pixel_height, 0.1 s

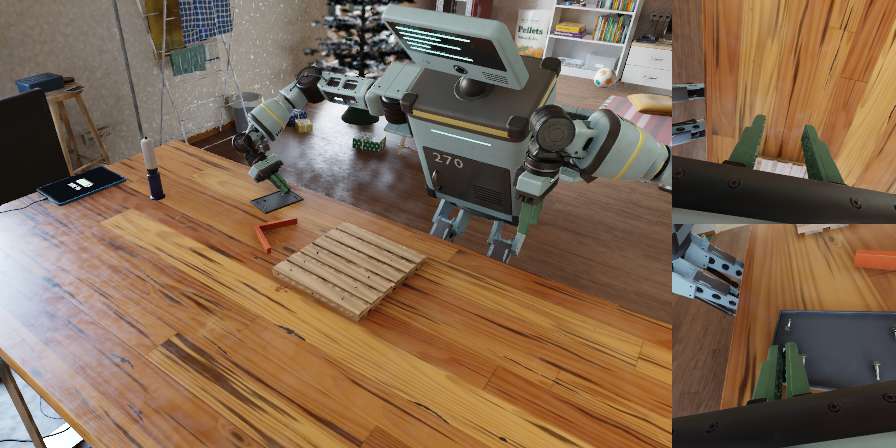R -163 800 1509, 69 57 -45, -54 0 -84, 6. L 403 551 898, 0 100 1, -63 1 -78, 41. Base. Camera 818, 0 53 85, 100 -1 0

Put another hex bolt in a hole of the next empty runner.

R285187022501500500494 L527222267500500500500 B500500500
